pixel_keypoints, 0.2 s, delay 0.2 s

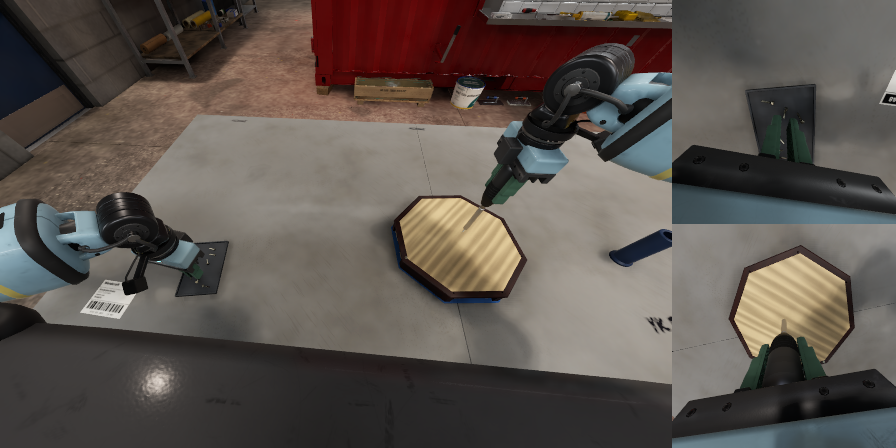R 335 -70 468, 1 58 81, -8 81 -58, 36. L -341 116 537, 0 59 81, -97 -19 14, 10. Base. Head 5 54. Camera 538, 0 -59 -81

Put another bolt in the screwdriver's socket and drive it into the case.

R697376514654446489658457534 L333541538357573531368578531 B500500500
